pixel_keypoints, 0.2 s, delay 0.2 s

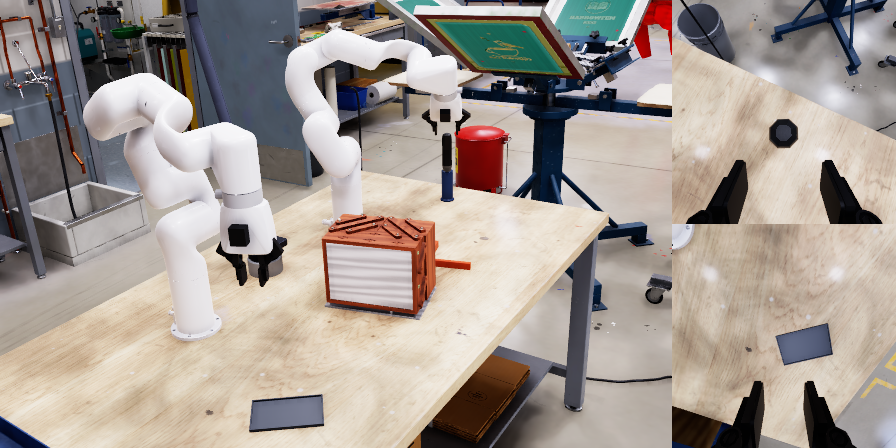R -165 95 1388, 7 92 39, 98 2 -21, 34. L 363 -316 2317, 15 60 79, 98 1 -19, 62. Camera 907, -7 -92 -39

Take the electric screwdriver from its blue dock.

R407491492401574493427575493 L608316500
